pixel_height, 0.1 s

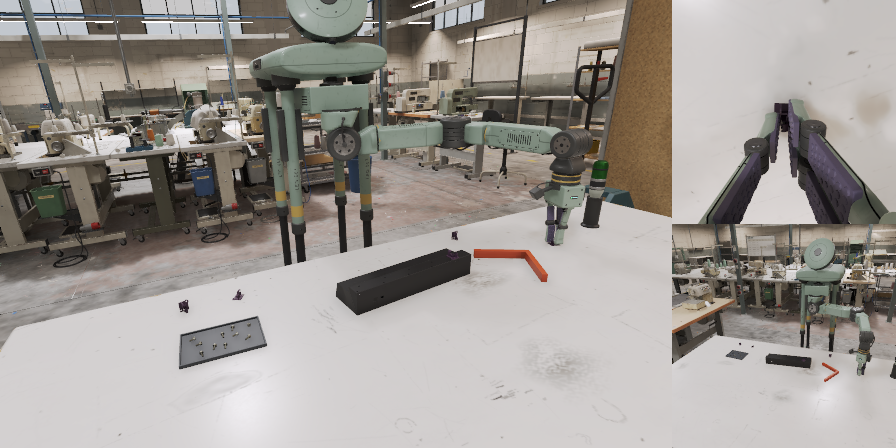R 566 407 936, 0 100 0, -5 0 100, 8. Base. Camera 429, -2 34 94, 100 6 0

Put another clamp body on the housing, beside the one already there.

R556236022500500500498
